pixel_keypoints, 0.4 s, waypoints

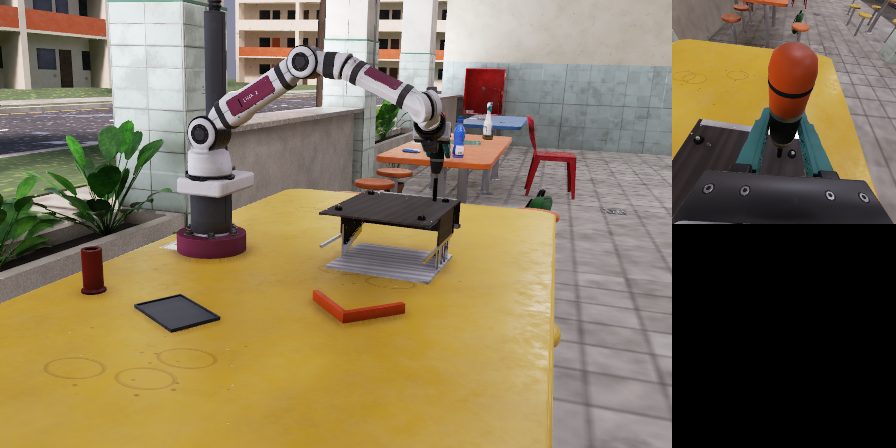R 249 -173 1512, 26 29 92, 95 9 -30, 34. Camera 1193, 3 -97 -23

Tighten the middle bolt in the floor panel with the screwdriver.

R594363500597394497605395504
